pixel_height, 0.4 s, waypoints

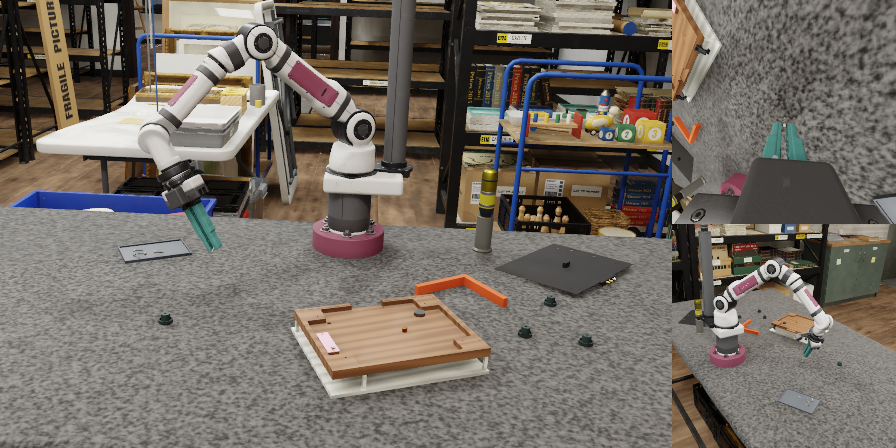R -230 520 1345, 48 86 -15, -79 50 35, 6. Camera 608, 1 33 94, 100 -4 0

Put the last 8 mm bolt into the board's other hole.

R227251094512525480494
